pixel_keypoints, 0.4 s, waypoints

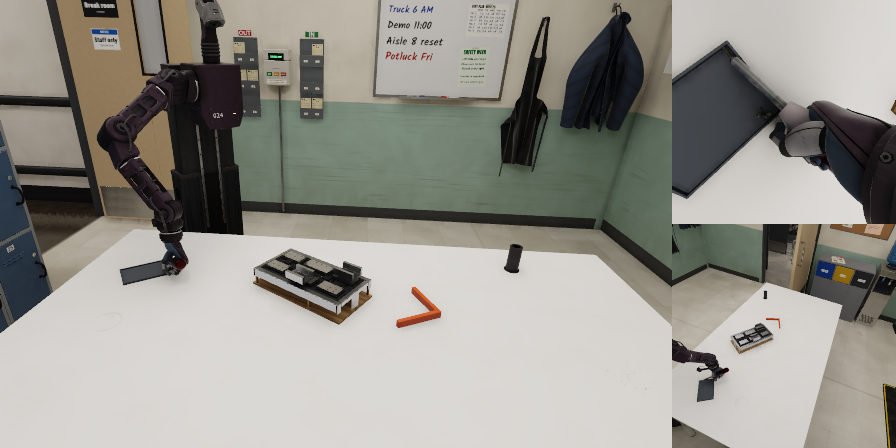R -517 160 1229, -45 87 -18, 64 46 61, 0, tips 30 53 87, 16 29 60, 5 28 60, -7 24 56, -18 24 54. Base. Camera 671, 2 -91 -41

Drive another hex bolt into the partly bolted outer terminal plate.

R348524496328576500334580500t499502499i500509485m500511491r498511489l499510484 B500500500
